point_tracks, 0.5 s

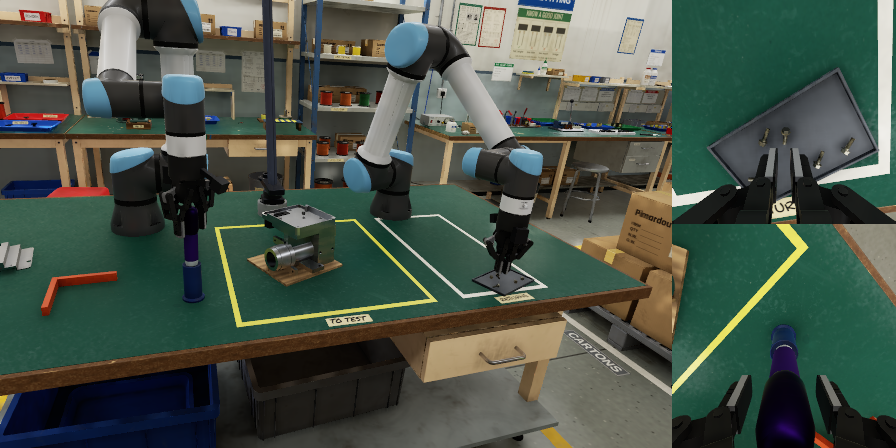R -307 -1 954, -6 94 35, -44 29 -85, 56. L 435 105 1178, -7 93 36, 99 1 15, 11. Camera 544, 7 -93 -36
0: (186.7, 166.8, 0.912)
1: (202.2, 217.5, 0.986)
2: (176.4, 227.8, 0.922)
10: (511.6, 220.4, 1.134)
11: (507.6, 263.3, 1.180)
12: (496.5, 263.3, 1.175)

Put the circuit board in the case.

0: (185.7, 158.9, 0.907)
1: (201.4, 210.5, 0.981)
2: (175.4, 220.3, 0.917)
